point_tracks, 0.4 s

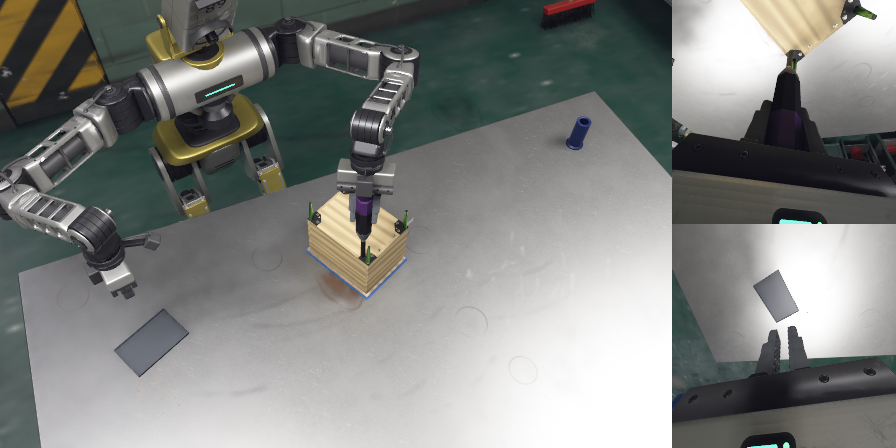R -410 126 1251, 0 57 82, 52 70 -49, 12. L 58 -17 1320, -2 79 61, 99 9 -9, 34. Base. Camera 2148, -1 -57 -82
0: (106.8, 255.5, 1.152)
1: (122.3, 281.5, 1.259)
2: (128.2, 293.8, 1.243)
10: (365.8, 165.4, 1.247)
11: (375.8, 216.0, 1.318)
12: (350.0, 213.6, 1.323)
base: (0.000, 0.000, 0.000)

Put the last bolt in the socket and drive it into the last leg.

0: (106.7, 255.6, 1.152)
1: (122.3, 281.6, 1.259)
2: (128.1, 293.8, 1.243)
10: (365.8, 167.0, 1.252)
11: (373.2, 217.1, 1.323)
12: (352.3, 215.2, 1.326)
